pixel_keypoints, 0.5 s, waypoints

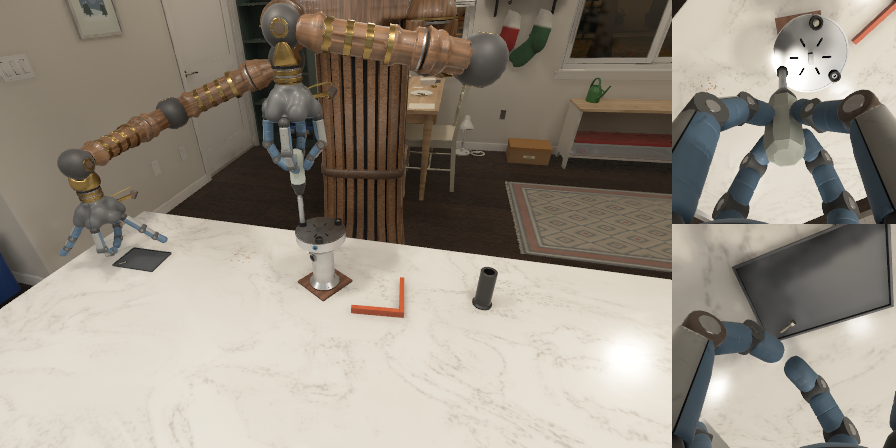R -677 79 1096, 4 85 53, 18 52 -84, 8, tips 0 -14 163, 143 0 160, 0 14 163, -143 0 160. L -92 -145 844, 4 85 52, 98 6 -18, 27, tips 0 22 178, 22 -3 176, -5 -24 178, -24 3 178. Base. Camera 1434, -5 -85 -53

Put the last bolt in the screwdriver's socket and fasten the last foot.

R266487500t500500500i503500497m500500500r496500496 L455336505467412507454411504t501477486i471502481m503532480r532500481 B500500500
